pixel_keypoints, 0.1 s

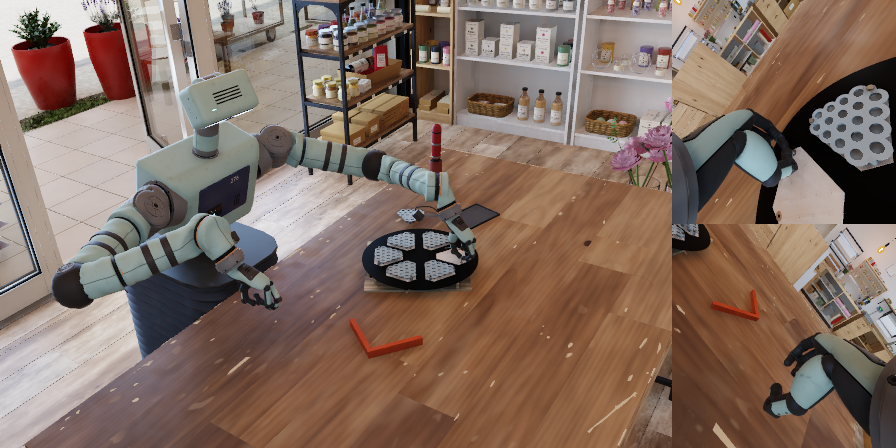R -160 182 1482, 7 87 48, 89 16 -42, 18, tips 14 18 91, 14 60 92, 5 36 62. L 330 92 1803, 5 86 50, -71 -32 63, 0, tips 15 -33 90, 16 -47 92, 5 -37 54. Base. Camera 1007, -7 -87 -48

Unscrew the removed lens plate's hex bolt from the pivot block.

R418554500417620501434627499t500500500i500500500m500500500 L626493501619550501628554500t500497499i500504499m500500500 B500500500
